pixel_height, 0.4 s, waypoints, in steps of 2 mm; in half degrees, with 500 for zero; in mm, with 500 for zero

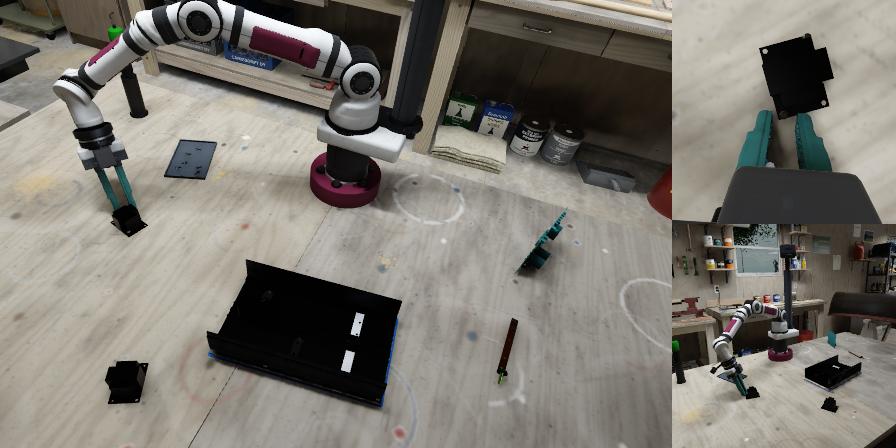R -400 653 651, 20 94 -28, -84 2 -54, 19. Camera 1432, 6 72 69, 100 -8 0

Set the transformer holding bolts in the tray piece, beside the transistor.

R123204390500500500491
